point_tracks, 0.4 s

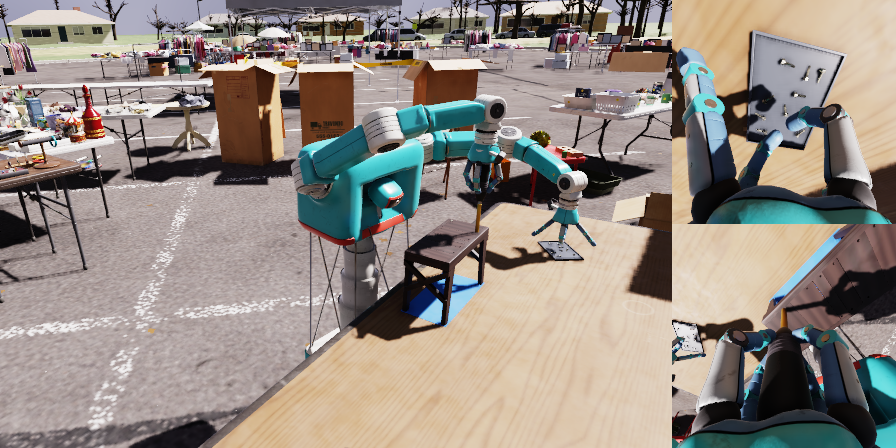R 400 -100 1284, 2 93 37, -81 -20 55, 28, tips 0 -20 122, 20 0 123, 0 21 122, -20 0 122. L 779 60 1606, 2 93 38, 54 -33 78, 11, tips 0 12 111, 92 0 112, 0 -12 111, -96 0 109. Base. Camera 722, -2 -93 -38
0: (484.3, 143.7, 1.240)
1: (488.8, 188.2, 1.271)
2: (471.7, 185.5, 1.297)
3: (0.000, -0.020, 0.122)
4: (0.020, 0.000, 0.123)
5: (0.000, 0.021, 0.122)
6: (-0.020, 0.000, 0.122)
10: (566.5, 207.9, 1.561)
11: (561.5, 238.9, 1.618)
12: (560.1, 242.1, 1.594)
13: (0.000, 0.012, 0.111)
14: (0.092, 0.000, 0.112)
15: (0.000, -0.012, 0.111)
16: (-0.096, 0.000, 0.109)
base: (0.000, 0.000, 0.000)

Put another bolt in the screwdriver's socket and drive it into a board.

0: (484.8, 142.1, 1.238)
1: (486.2, 186.3, 1.273)
2: (474.6, 184.5, 1.291)
3: (0.001, 0.003, 0.109)
4: (-0.013, -0.004, 0.102)
5: (0.008, -0.010, 0.102)
6: (0.006, -0.004, 0.107)
10: (566.6, 207.8, 1.560)
11: (561.6, 238.9, 1.618)
12: (560.2, 242.1, 1.594)
14: (0.096, 0.000, 0.109)
16: (-0.097, 0.000, 0.108)
